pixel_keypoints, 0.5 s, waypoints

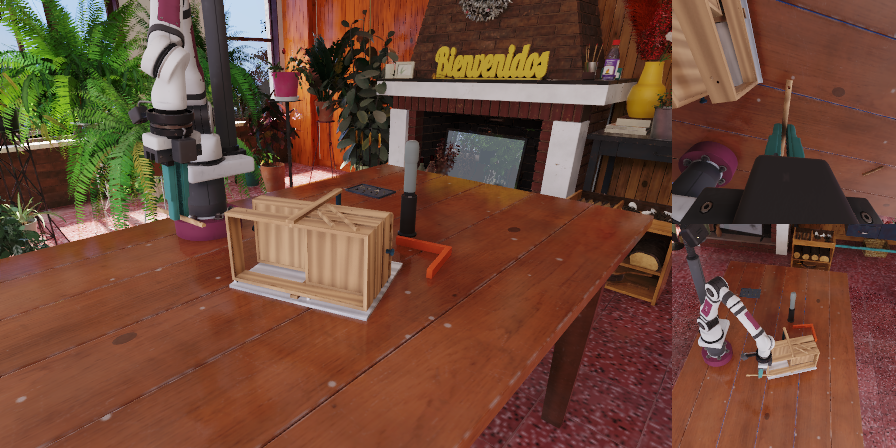R -274 -22 698, -9 90 42, -60 29 -75, 6. Camera 395, -1 -93 -36

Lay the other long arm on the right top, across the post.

R399350530401450518397455520
